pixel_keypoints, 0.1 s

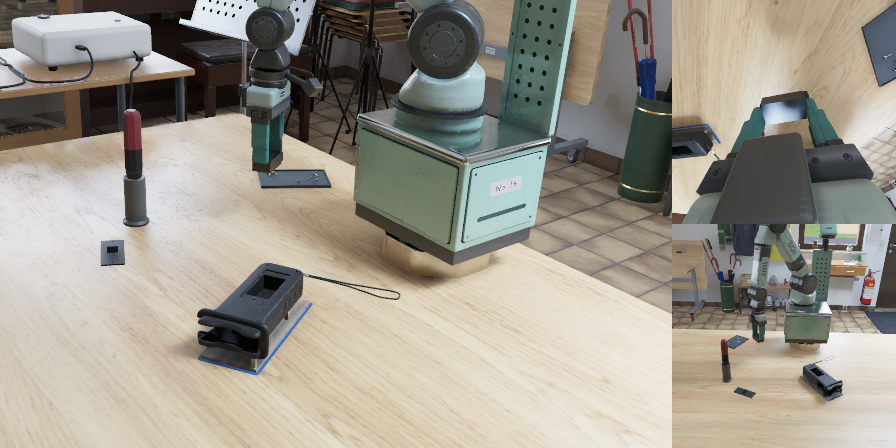R -124 -133 1516, -6 91 40, 29 -37 88, 60. Camera 1405, 6 -91 -40

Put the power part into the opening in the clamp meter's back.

R425270475421379477425360474
